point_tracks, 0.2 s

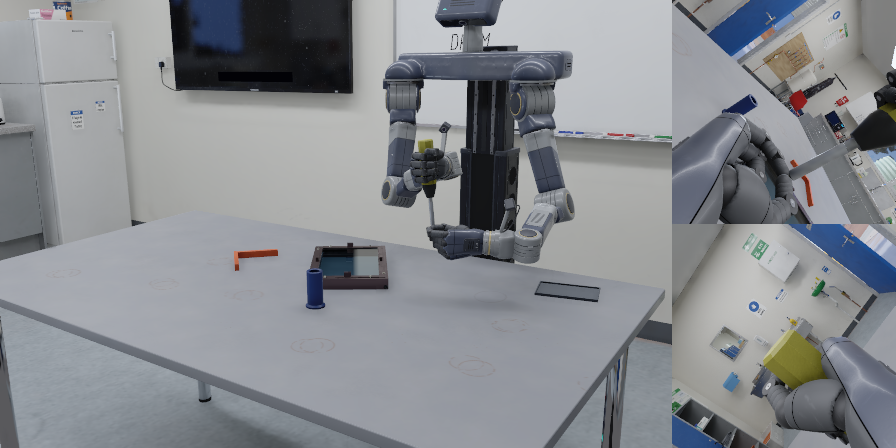R 240 -149 1641, 23 10 -97, -97 0 -23, 0, tips 37 66 101, 20 35 71, 6 33 71, -9 29 68, -21 29 64. L 238 10 1738, -64 -26 72, 77 -22 60, 0, tips 17 -40 106, 19 -52 108, 6 -45 63, -10 -43 56, -22 -42 51. Base. Camera 602, -2 -97 -24
0: (418.5, 159.2, 1.757)
1: (440.2, 160.1, 1.643)
2: (432.2, 159.9, 1.638)
3: (0.037, 0.066, 0.101)
4: (0.020, 0.035, 0.071)
5: (0.006, 0.033, 0.071)
6: (-0.009, 0.029, 0.068)
7: (-0.021, 0.029, 0.064)
10: (467.3, 240.1, 1.651)
11: (432.7, 225.9, 1.744)
12: (427.3, 227.7, 1.732)
13: (0.017, -0.040, 0.106)
14: (0.019, -0.052, 0.108)
15: (0.006, -0.045, 0.063)
16: (-0.010, -0.043, 0.056)
17: (-0.022, -0.042, 0.051)
base: (0.000, 0.000, 0.000)

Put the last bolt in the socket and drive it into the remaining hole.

0: (418.7, 160.4, 1.758)
1: (440.2, 160.8, 1.644)
2: (432.3, 160.6, 1.639)
3: (0.034, 0.073, 0.098)
4: (0.022, 0.045, 0.055)
5: (0.006, 0.045, 0.058)
6: (-0.011, 0.043, 0.053)
7: (-0.023, 0.040, 0.045)
10: (467.6, 240.9, 1.651)
11: (433.0, 226.7, 1.744)
12: (427.5, 228.5, 1.731)
13: (0.021, -0.057, 0.095)
14: (0.022, -0.037, 0.097)
17: (-0.021, -0.042, 0.051)
